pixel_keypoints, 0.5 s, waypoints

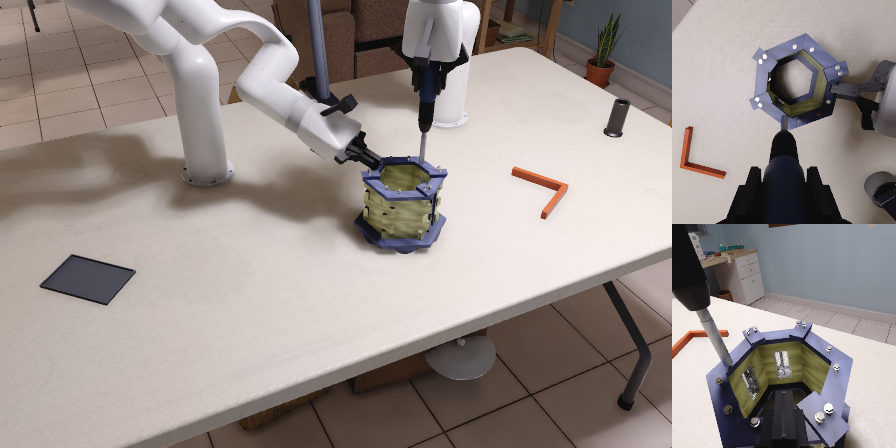R 66 -131 1234, 83 54 -11, -49 62 -61, 0. L 173 -270 1146, 0 79 62, -95 -19 25, 34. Camera 1572, 0 -79 -62

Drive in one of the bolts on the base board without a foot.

R481357504534400506528411503 L589168496578264493589267500
